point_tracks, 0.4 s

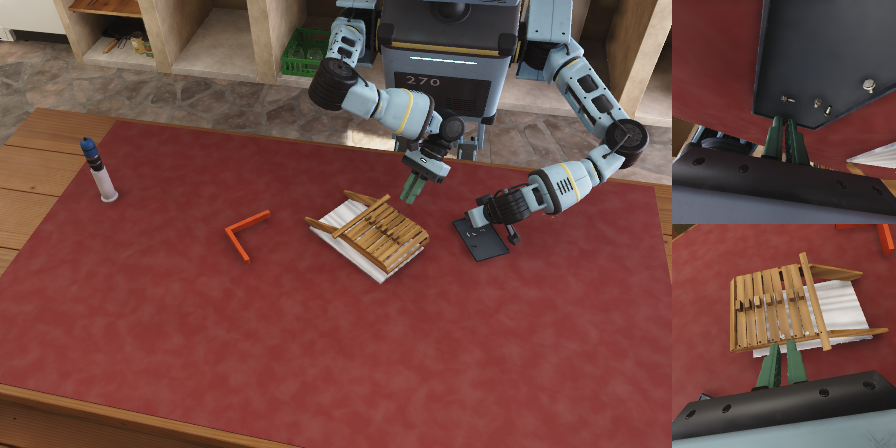R 184 -68 1574, -44 85 28, -71 -52 47, 10. L 370 -20 1656, -24 10 97, -91 34 -26, 6. Base. Camera 1241, -3 -67 -74
0: (429.1, 155.4, 1.541)
1: (410.9, 199.4, 1.567)
2: (402.1, 193.6, 1.581)
10: (492.9, 210.4, 1.540)
11: (467.2, 217.2, 1.653)
12: (475.4, 214.0, 1.660)
base: (0.000, 0.000, 0.000)

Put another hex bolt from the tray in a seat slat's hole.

10: (491.9, 204.3, 1.536)
11: (469.3, 218.9, 1.647)
12: (477.4, 215.7, 1.653)
